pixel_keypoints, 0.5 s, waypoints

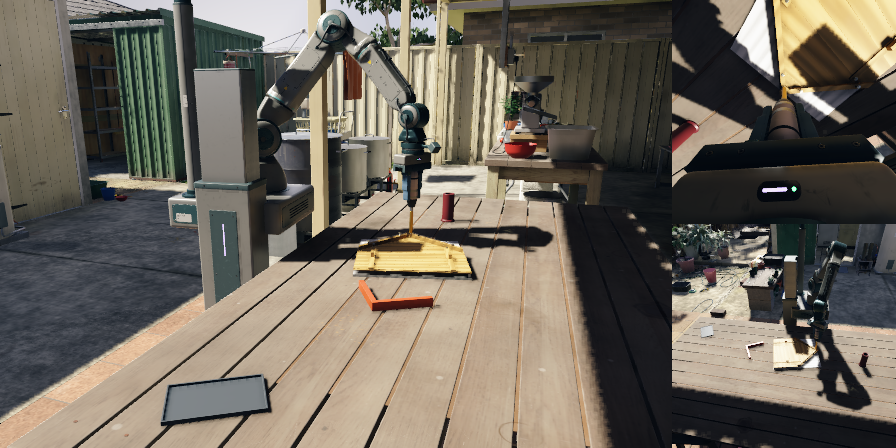R 219 -84 1506, 1 97 25, -78 17 -61, 32. Base. Camera 451, -1 -97 -25

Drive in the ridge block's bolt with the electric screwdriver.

R575396501579456499569459503 B500500500
